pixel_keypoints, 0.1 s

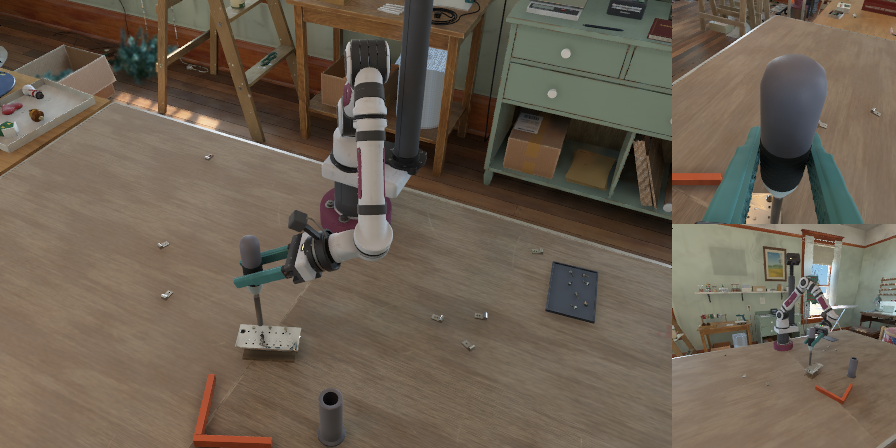R -159 84 1045, -89 25 38, 13 -66 74, 34. Camera 1718, -1 -75 -67

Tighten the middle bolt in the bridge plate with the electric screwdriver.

R475549500414579512416566488
